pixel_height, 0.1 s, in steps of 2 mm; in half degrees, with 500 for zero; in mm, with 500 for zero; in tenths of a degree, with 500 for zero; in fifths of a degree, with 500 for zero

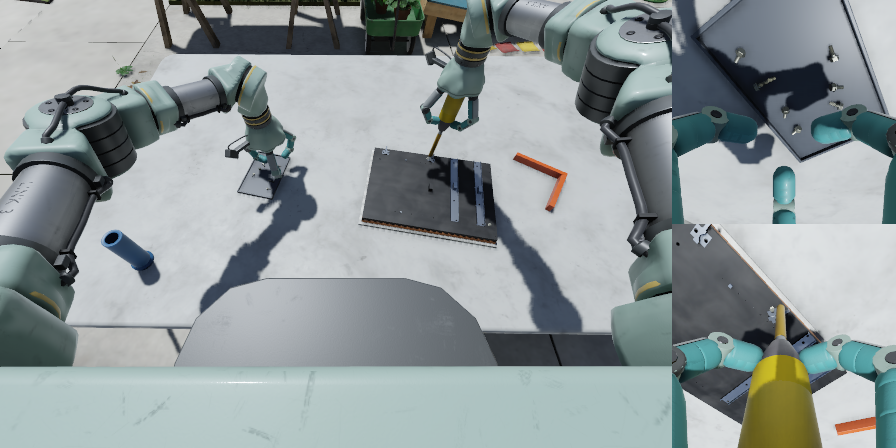R 261 470 565, 2 100 -2, 99 -2 12, 28, tips 0 -25 132, 18 10 132, -17 10 132. L -156 575 531, 8 99 7, -96 6 28, 43, tips 0 30 133, 26 -15 133, -26 -15 133. Base. Head 0 59. Camera 1368, 0 86 52, 100 0 0

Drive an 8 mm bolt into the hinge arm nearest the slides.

R448117456500500500485t501520489i474483475m524487477 L276163397500500500501t500500500i500500500m500500500 B500500500
